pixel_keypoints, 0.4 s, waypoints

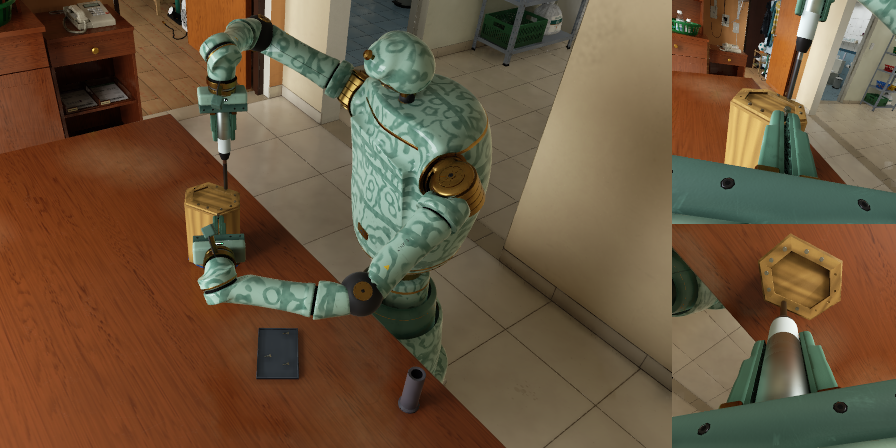R -275 -218 1476, -8 78 62, -96 10 -25, 31. L -272 -5 1396, -17 -62 76, 98 -4 18, 3. Base. Camera 1133, 9 -78 -62

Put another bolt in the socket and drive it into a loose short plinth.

R385266473391336471382337476 L383541507389490507376491506 B500500500
